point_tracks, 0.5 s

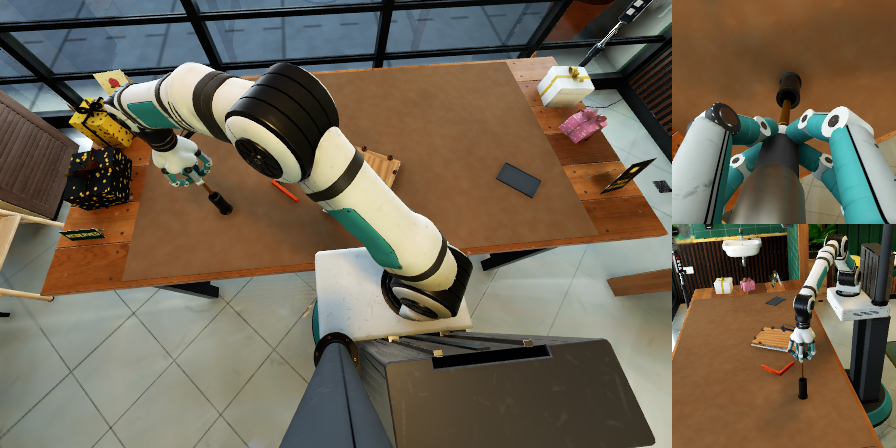R -409 -140 715, -7 34 94, 9 94 -33, 20, tips 0 -22 143, 17 -7 141, 10 12 140, -10 13 141, -18 -7 143. Base. Camera 836, 0 -38 -92
0: (171.1, 149.1, 0.602)
1: (194.9, 168.7, 0.721)
2: (193.6, 180.7, 0.708)
3: (0.000, -0.022, 0.143)
4: (0.017, -0.007, 0.141)
5: (0.010, 0.012, 0.140)
6: (-0.010, 0.013, 0.141)
7: (-0.018, -0.007, 0.143)
base: (0.000, 0.000, 0.000)

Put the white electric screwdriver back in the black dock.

0: (178.7, 160.0, 0.633)
1: (200.6, 178.7, 0.750)
2: (199.9, 185.9, 0.742)
3: (-0.001, -0.003, 0.131)
4: (-0.005, -0.001, 0.126)
5: (-0.001, -0.004, 0.126)
6: (0.002, -0.006, 0.125)
7: (0.007, -0.002, 0.127)
